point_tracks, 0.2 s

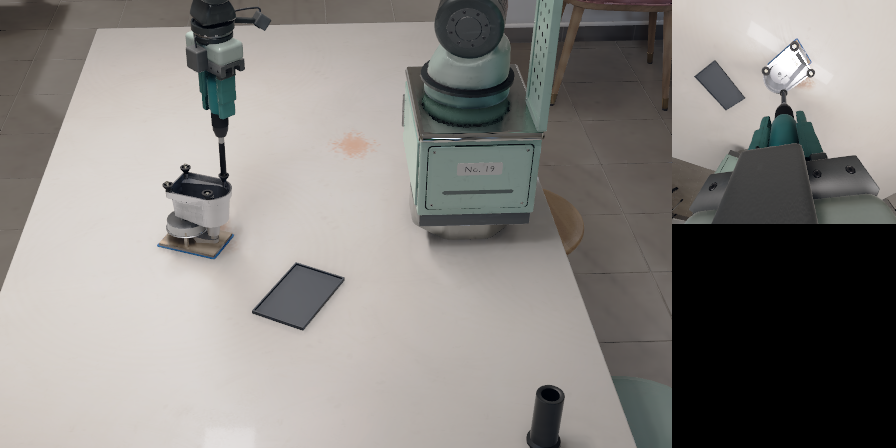R -196 -198 1723, 0 83 55, -67 -41 62, 35. Camera 1091, -1 -82 -57
0: (212.7, 37.4, 1.656)
1: (227.6, 109.9, 1.706)
2: (207.9, 98.8, 1.740)

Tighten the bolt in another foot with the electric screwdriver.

0: (212.6, 37.9, 1.657)
1: (221.3, 106.9, 1.717)
2: (214.1, 102.8, 1.730)
